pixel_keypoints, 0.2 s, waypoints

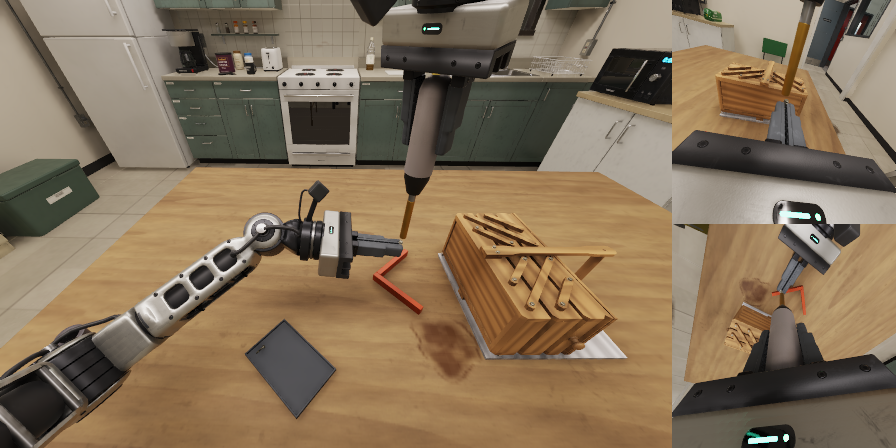R 110 -104 294, 9 72 69, -69 -45 56, 35. L 96 39 402, 99 10 5, -2 62 -78, 2. Base. Camera 486, 0 -78 -62

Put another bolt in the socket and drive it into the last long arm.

R613169495607376507573362488 L486515491559531496557521486 B499500500
